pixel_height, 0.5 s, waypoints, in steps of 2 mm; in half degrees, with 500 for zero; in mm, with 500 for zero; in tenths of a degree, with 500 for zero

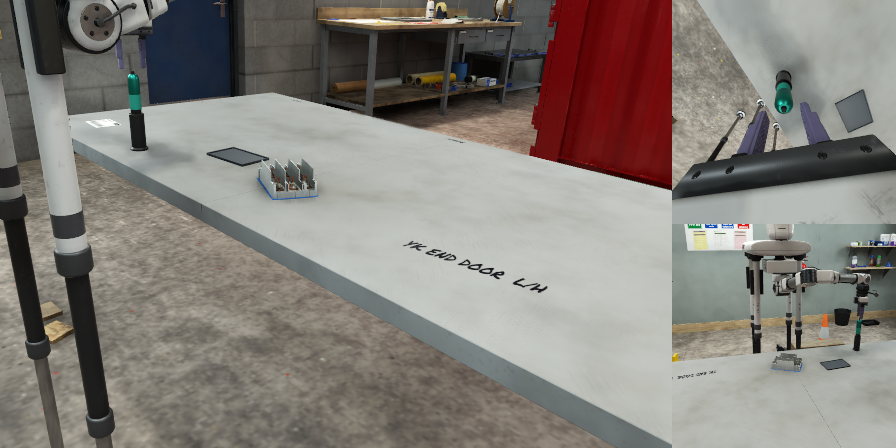R -530 218 1587, 0 100 0, 87 -1 50, 44. Base. Camera 1210, 2 38 92, 100 -4 0

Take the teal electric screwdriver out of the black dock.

R134095454500501501500 B500500500
